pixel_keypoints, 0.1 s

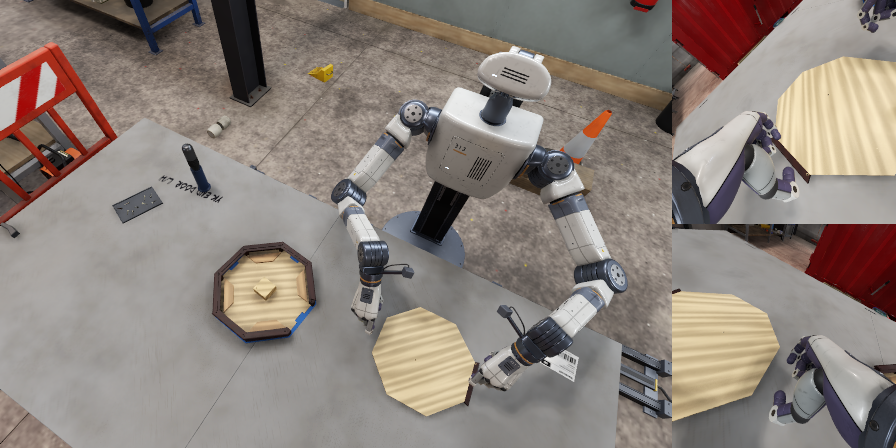R 119 283 1015, 22 61 76, -37 77 -51, 28, tips 16 17 106, 16 77 107, 6 44 74, -10 40 66, -21 39 60. L 394 400 938, -9 45 89, 75 -55 36, 29, tips 16 -17 107, 16 -78 107, 6 -44 74, -10 -40 66, -21 -39 60. Base. Camera 1048, 5 -54 -84

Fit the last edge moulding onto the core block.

R534633513543646512535672509t500500500i500500500m500500500r500500500l501500500 L669723503647712507637738499t500500500i500500500m500500500l500500500 B500500500
